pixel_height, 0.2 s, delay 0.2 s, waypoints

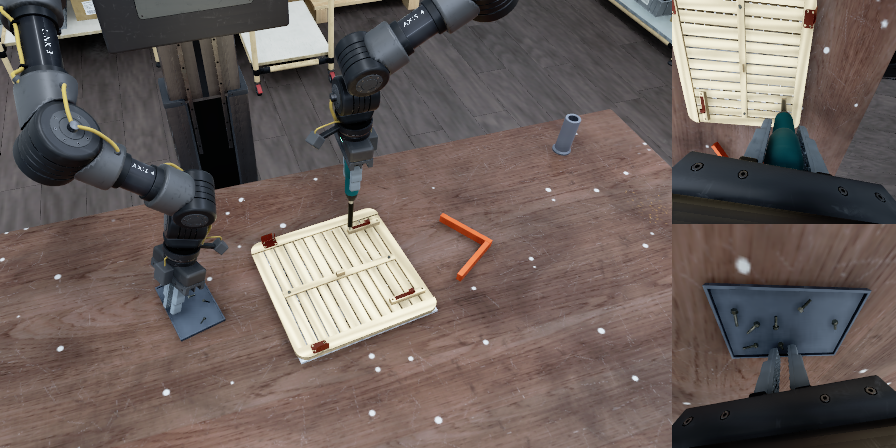R -324 988 671, -25 93 -27, 73 0 -68, 13. L 39 822 873, -1 100 0, -27 0 96, 34. Base. Camera 1007, 1 74 67, 100 -1 0

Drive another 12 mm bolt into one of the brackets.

R172304019499501500495 L351179181500500500466 B500500500
